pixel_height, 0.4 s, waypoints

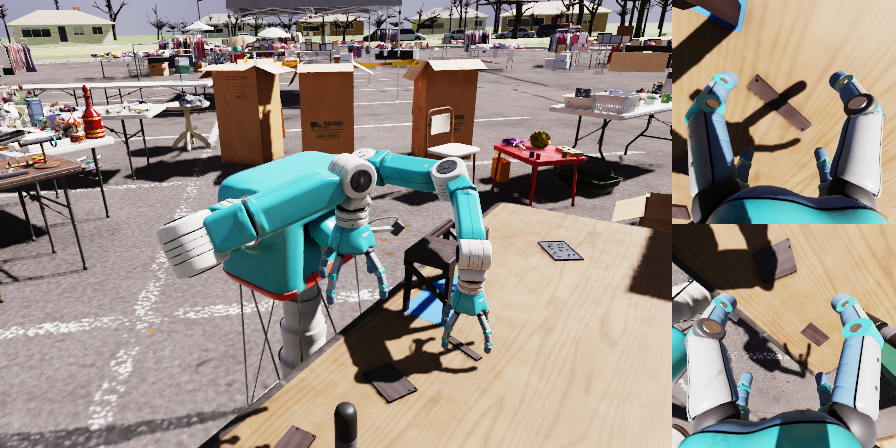R 20 444 786, -1 100 1, -58 0 -81, 124, tips 0 -69 123, 69 0 123, 0 69 123, -69 0 123. L 296 678 938, 0 100 0, 84 0 54, 120, tips 0 67 123, 67 0 123, 0 -66 123, -66 0 123. Base. Camera 722, -1 38 93, 100 2 0

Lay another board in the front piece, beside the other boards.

R351282278500500500499t500500500i500500500m500500500r500500500 L462345010500500500501t500500500i501500500m500500500r500500500 B500500500
